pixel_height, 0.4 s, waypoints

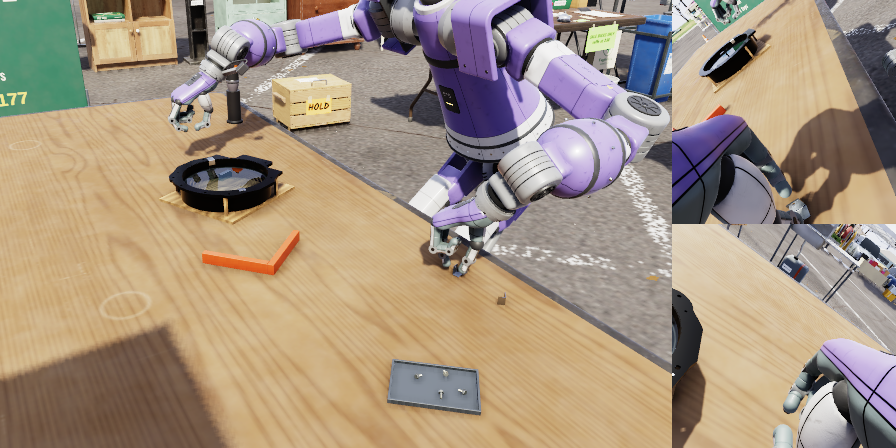R -332 450 1351, -5 100 -2, -87 -5 -49, 5, tips 17 33 106, 18 62 108, 7 43 74, -10 40 66. L 211 509 866, 0 100 -1, 78 -1 -62, 7, tips 15 -31 125, 16 -62 125, 7 -44 74, -10 -40 66. Base. Camera 531, 1 45 89, 100 -2 0

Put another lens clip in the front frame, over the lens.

R190131081t500500500i500500500m500500500r500500500 L453264018500500500496t500496500i500503500m500500500r500500500 B500500500
